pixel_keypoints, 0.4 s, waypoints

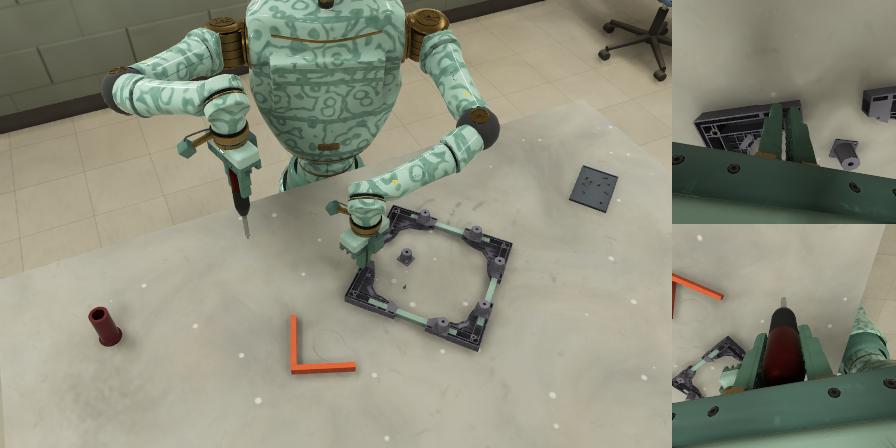R -192 -76 1137, 0 66 75, -66 -57 50, 32. L 63 85 1326, 0 65 76, 72 -52 45, 6. Base. Camera 1086, 0 -66 -75

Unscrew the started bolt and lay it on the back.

R395371499406445506400437493 L528501499529548498523556500 B500500500
